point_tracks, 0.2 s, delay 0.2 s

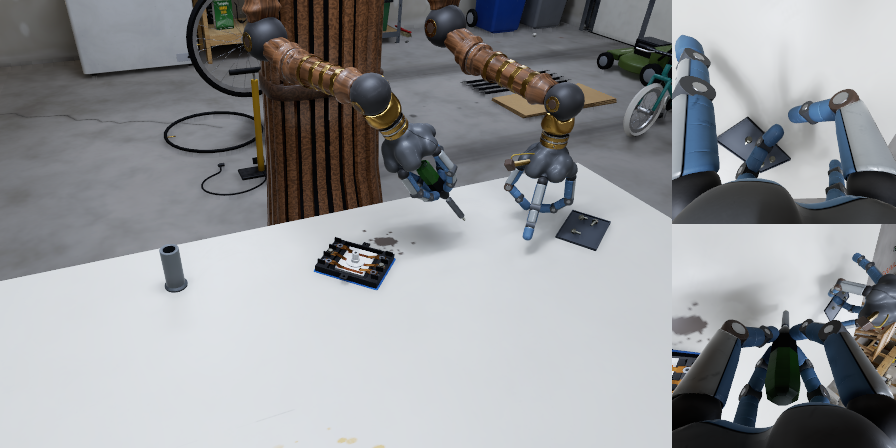R 229 -87 1204, 57 60 56, 70 1 -72, 27, tips 0 -23 178, 25 -1 178, 0 23 178, -22 0 179. L 497 -35 1322, -1 83 56, -90 -25 35, 16, tips 0 22 165, 131 0 170, 0 -14 162, -134 0 167. Base. Camera 745, 1 -83 -56
0: (410.1, 149.0, 1.137)
1: (427.7, 185.3, 1.221)
2: (444.8, 184.4, 1.187)
3: (0.000, -0.023, 0.178)
4: (0.025, -0.001, 0.178)
5: (0.000, 0.023, 0.178)
6: (-0.022, 0.000, 0.179)
10: (545.7, 166.1, 1.255)
11: (526.9, 207.2, 1.329)
12: (541.9, 210.7, 1.316)
13: (0.000, 0.022, 0.165)
14: (0.131, 0.000, 0.170)
15: (0.000, -0.014, 0.162)
16: (-0.134, 0.000, 0.167)
base: (0.000, 0.000, 0.000)

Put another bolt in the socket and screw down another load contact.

0: (422.2, 138.9, 1.061)
1: (420.1, 184.2, 1.147)
2: (433.5, 187.3, 1.131)
3: (0.001, 0.003, 0.162)
4: (-0.013, -0.001, 0.152)
5: (0.001, -0.012, 0.155)
6: (0.016, -0.001, 0.152)
10: (569.5, 171.7, 1.233)
11: (548.5, 209.6, 1.320)
12: (565.6, 220.7, 1.279)
13: (0.000, 0.030, 0.163)
14: (0.146, 0.000, 0.157)
15: (0.000, -0.022, 0.163)
16: (-0.146, 0.000, 0.157)
